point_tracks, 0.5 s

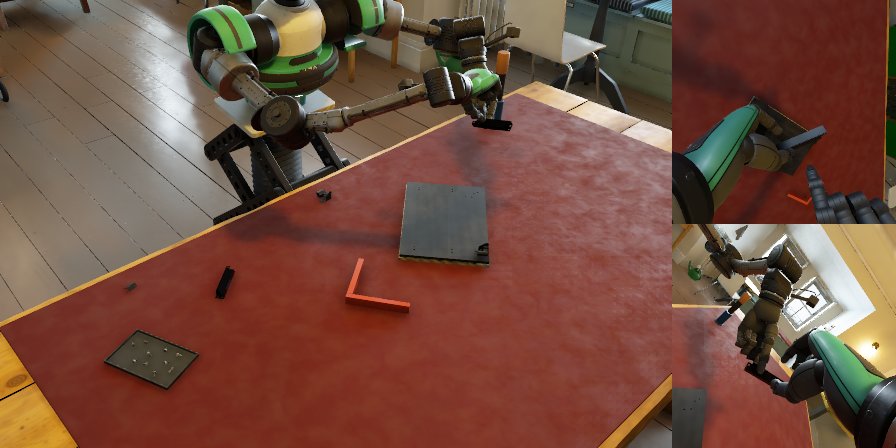R 327 -260 1534, 47 50 72, 44 -85 30, 18, tips 16 24 124, 15 70 125, 6 44 74, -10 41 66, -21 39 59. L 340 -239 1592, -17 86 -48, -47 -50 -73, 1, tips 15 -36 125, 16 -60 125, 7 -45 65, -10 -42 57, -21 -41 52. Base. Camera 1720, 0 -82 -58
0: (464.2, 70.0, 1.447)
1: (479.2, 112.7, 1.528)
2: (485.5, 99.2, 1.540)
3: (0.016, 0.024, 0.124)
4: (0.015, 0.070, 0.125)
5: (0.006, 0.044, 0.074)
6: (-0.010, 0.041, 0.066)
7: (-0.021, 0.039, 0.059)
10: (486.1, 79.4, 1.650)
11: (481.3, 116.3, 1.585)
12: (484.1, 121.9, 1.600)
13: (0.015, -0.036, 0.125)
14: (0.016, -0.060, 0.125)
15: (0.007, -0.045, 0.065)
16: (-0.010, -0.042, 0.057)
17: (-0.021, -0.041, 0.052)
base: (0.000, 0.000, 0.000)

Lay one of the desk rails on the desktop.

0: (469.9, 80.8, 1.476)
1: (484.0, 123.3, 1.555)
2: (490.8, 110.0, 1.567)
3: (0.015, 0.024, 0.124)
4: (0.015, 0.069, 0.125)
10: (486.1, 79.4, 1.650)
11: (481.3, 116.4, 1.585)
12: (484.1, 121.8, 1.600)
13: (0.016, -0.044, 0.122)
14: (0.017, -0.052, 0.123)
15: (0.007, -0.045, 0.064)
